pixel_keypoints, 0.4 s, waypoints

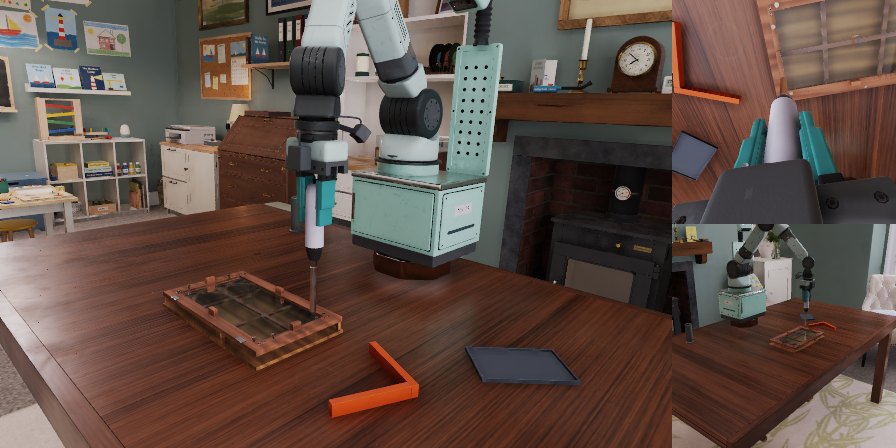R -34 -14 762, -3 97 25, -71 -20 67, 31. Camera 395, 3 -97 -25

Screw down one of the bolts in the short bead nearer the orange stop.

R479375498482489510473485483
